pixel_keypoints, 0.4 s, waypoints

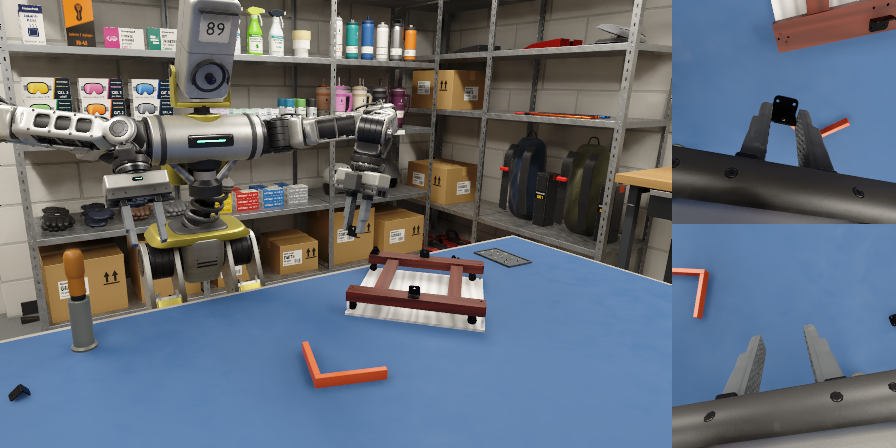R -339 25 915, 30 93 -23, -85 15 -51, 40. L 39 5 1094, -18 98 8, 76 19 -62, 25. Base. Camera 507, 1 -96 -26

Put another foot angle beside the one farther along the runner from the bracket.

R271467420292570444257571473 L560455505563537522547533510 B500500500
